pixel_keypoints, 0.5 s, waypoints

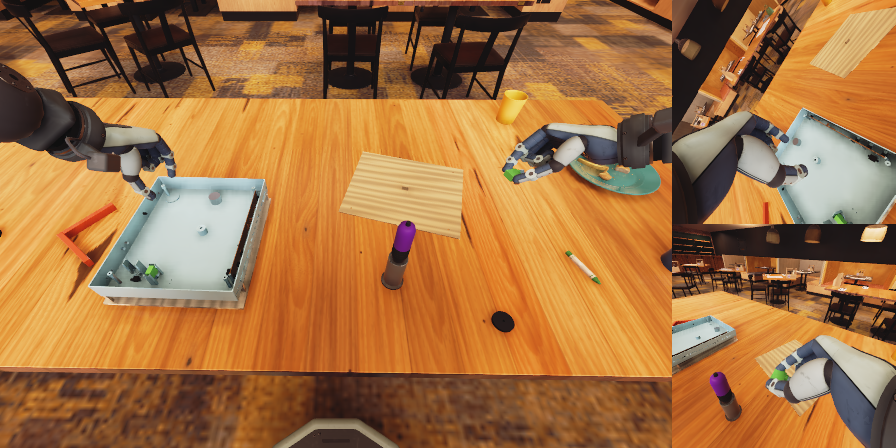R 269 -78 442, -69 57 44, -22 -75 63, 5, tips 13 27 104, 13 52 106, 6 38 53, -9 36 47. L -270 -65 453, 1 64 77, -25 74 -62, 24, tips 13 -14 104, 13 -65 105, 6 -37 62, -8 -34 55. Base. Head 0 50. Camera 570, 0 -64 -77

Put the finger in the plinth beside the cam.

R764333499681427503673414496t501510497i501491497m500500500r500500500 L279326500316449503332423497t500500500i500500500m500500499r500500499 B500476500
